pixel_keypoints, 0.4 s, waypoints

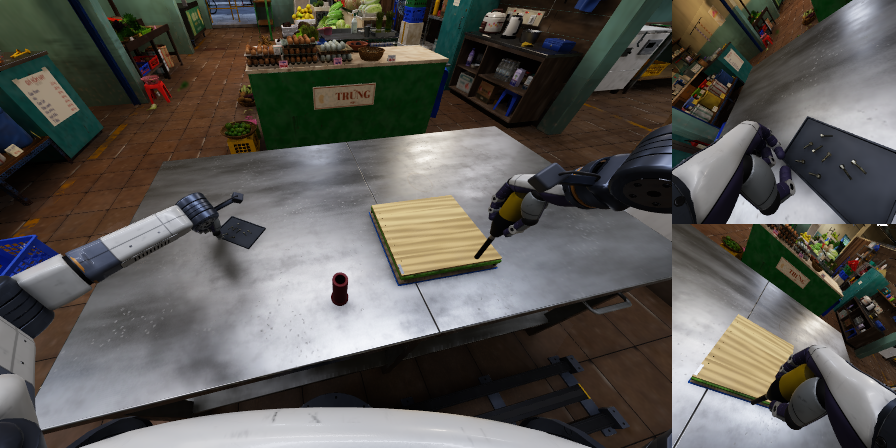R 333 -4 445, 0 67 74, 0 -74 67, 27, tips 15 24 124, 24 66 126, 6 66 125, -10 43 56, -22 42 51. L -389 32 741, -1 66 75, 65 57 -50, 3, tips 17 -34 106, 18 -60 108, 7 -43 74, -10 -40 66, -21 -39 60. Base. Head 0 48. Camera 596, 0 -67 -74

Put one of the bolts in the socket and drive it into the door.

R708418497669504509662486487t503528491i498485495m500488496r500500500l501499501 L368474508386517502383508511t500500500i500500499m500500500r500500500l500500500 B500500500
